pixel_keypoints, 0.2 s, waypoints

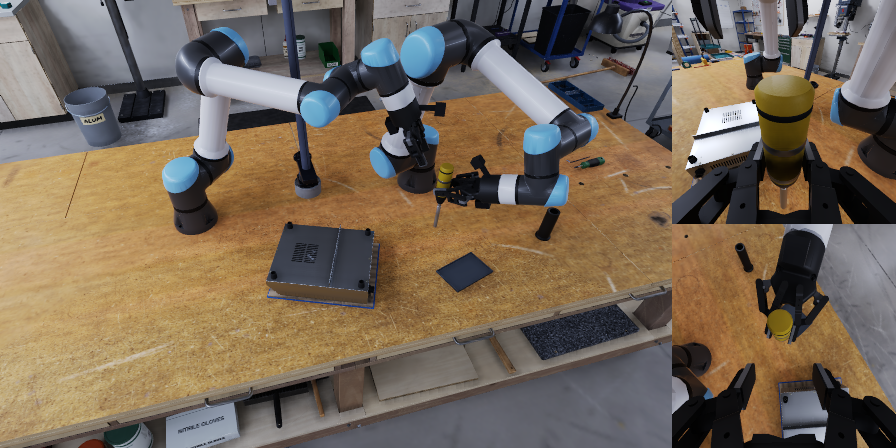R 224 -187 1074, 46 70 54, -22 68 -70, 62. L 300 -100 1140, -83 -8 55, 48 -61 63, 35. Camera 999, -2 -73 -69

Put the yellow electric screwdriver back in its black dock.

R554336496574381496571408496 L669446498625441489623448509
